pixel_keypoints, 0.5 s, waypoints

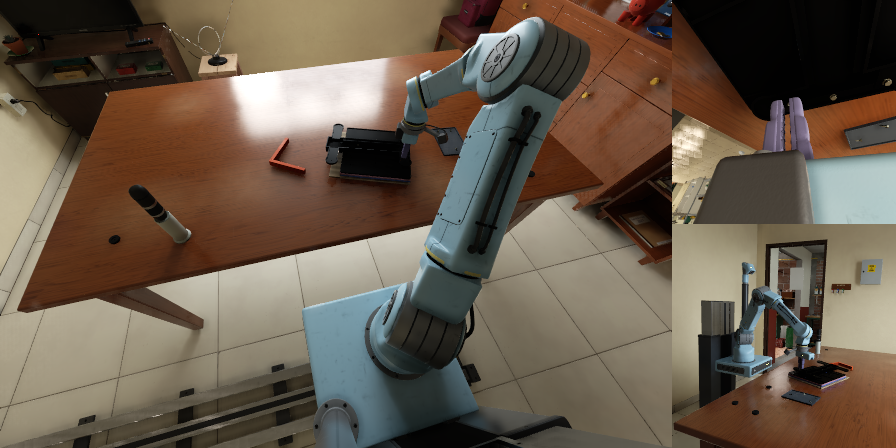R 219 -226 802, -1 57 82, 20 -81 56, 6. Base. Camera 629, 0 -54 -84

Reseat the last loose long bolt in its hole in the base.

R577341498568395501567390495 B500500500
